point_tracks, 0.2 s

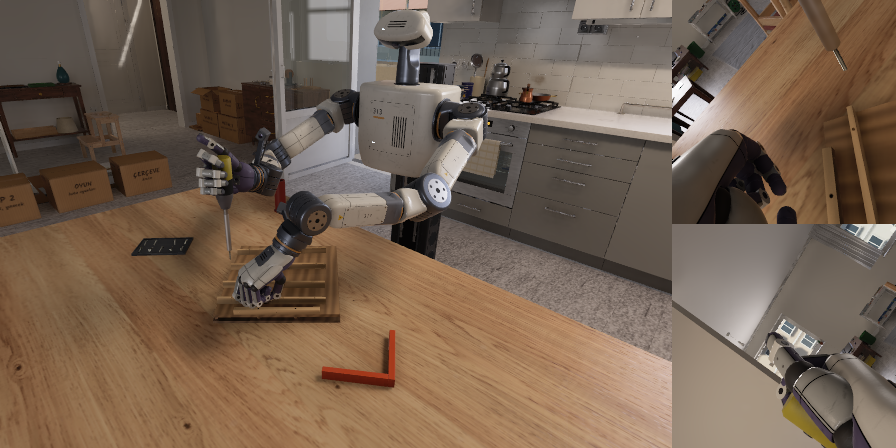R -207 -100 725, 31 17 -94, -94 -8 -33, 0, tips 68 94 79, 24 55 92, 5 48 87, -11 44 83, -29 48 77. L -156 168 807, -1 91 42, 90 -17 40, 3, tips 18 -33 107, 18 -60 108, 6 -43 74, -10 -40 66, -21 -39 60. Base. Camera 564, 1 -90 -43
0: (221.1, 167.1, 0.837)
1: (229.2, 169.9, 0.728)
2: (218.0, 168.6, 0.722)
3: (0.068, 0.094, 0.079)
4: (0.024, 0.055, 0.092)
5: (0.005, 0.048, 0.087)
6: (-0.011, 0.044, 0.083)
7: (-0.029, 0.048, 0.077)
10: (255.3, 253.4, 0.757)
11: (265.2, 302.7, 0.812)
12: (254.2, 305.6, 0.803)
13: (0.018, -0.033, 0.107)
14: (0.018, -0.060, 0.108)
15: (0.006, -0.043, 0.074)
16: (-0.010, -0.040, 0.066)
17: (-0.021, -0.039, 0.060)
base: (0.000, 0.000, 0.000)

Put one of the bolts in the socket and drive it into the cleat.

0: (221.8, 166.4, 0.835)
1: (229.9, 169.5, 0.727)
2: (218.7, 168.2, 0.720)
3: (0.065, 0.095, 0.081)
4: (0.022, 0.053, 0.087)
5: (0.005, 0.048, 0.082)
6: (-0.011, 0.044, 0.078)
7: (-0.029, 0.048, 0.075)
10: (256.1, 253.6, 0.756)
11: (265.9, 302.8, 0.812)
12: (254.7, 305.7, 0.802)
13: (0.018, -0.034, 0.106)
14: (0.017, -0.061, 0.108)
15: (0.006, -0.043, 0.075)
base: (0.003, 0.024, 0.063)
